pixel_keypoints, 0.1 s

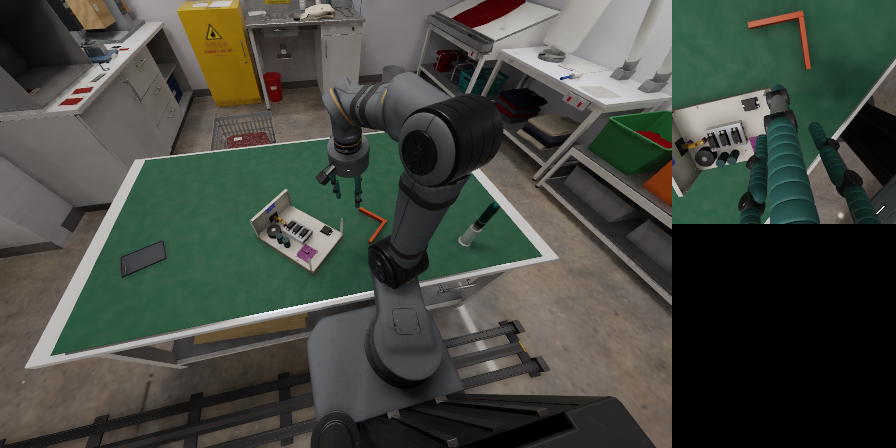R 46 -91 692, 10 47 88, 99 0 -11, 62. Base. Camera 766, 0 -60 -80

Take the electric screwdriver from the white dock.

R532413506517455499543456502
